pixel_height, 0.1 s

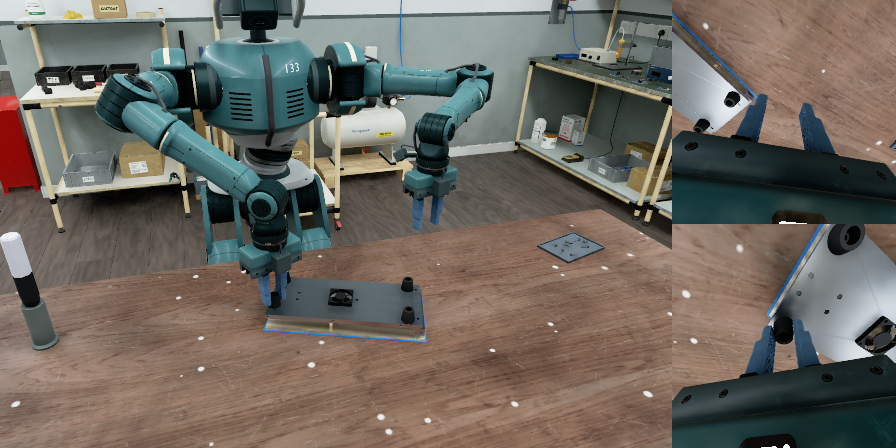R -118 582 801, 0 100 0, 77 0 64, 23. L 204 504 976, 0 100 0, 85 0 53, 41. Base. Camera 656, 0 47 89, 100 -1 0

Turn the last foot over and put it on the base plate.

R273297067500500500477 L425220152500500500500
